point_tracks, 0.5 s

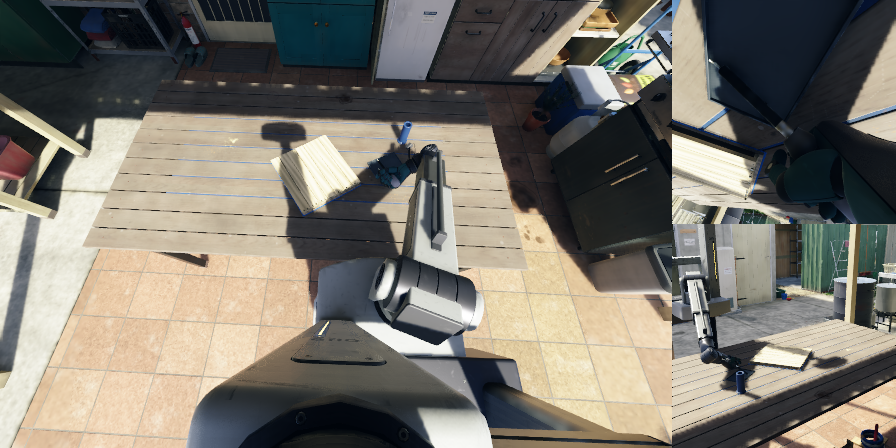R 175 -199 965, -97 14 -19, -8 56 83, 0, tips 35 65 102, 18 32 74, 5 29 74, -8 26 68, -20 27 68. Base. Camera 884, 0 -36 -93
0: (401.1, 174.1, 0.988)
1: (376.1, 175.1, 0.957)
2: (375.0, 178.5, 0.974)
3: (0.035, 0.065, 0.102)
4: (0.018, 0.032, 0.074)
5: (0.005, 0.029, 0.074)
6: (-0.008, 0.026, 0.068)
7: (-0.020, 0.027, 0.068)
base: (0.000, 0.000, 0.000)

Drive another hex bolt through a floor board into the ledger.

0: (400.8, 174.4, 0.990)
1: (376.2, 174.5, 0.956)
2: (375.0, 178.0, 0.972)
3: (0.034, 0.068, 0.100)
4: (0.020, 0.032, 0.074)
6: (-0.008, 0.027, 0.056)
7: (-0.019, 0.029, 0.049)
